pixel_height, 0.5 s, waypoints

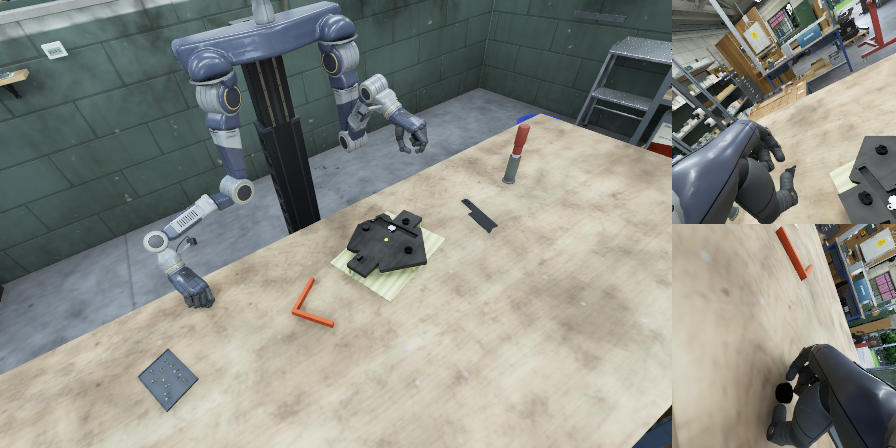R -535 830 563, -14 94 -31, 92 0 -40, 20, tips 17 22 106, 17 71 108, 6 43 74, -10 40 66, -22 39 59. L 174 552 870, 16 95 -27, -72 30 62, 6, tips 18 -32 107, 18 -62 108, 6 -43 74, -10 -40 66, -21 -39 59. Base. Camera 829, -8 68 73, 99 12 0

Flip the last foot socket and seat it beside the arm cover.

R199305000500500500491t501505500i501491500m500500500r500500500l500500500 L413153277t500500500i500501500m500500500r500500500l500500500 B500500500
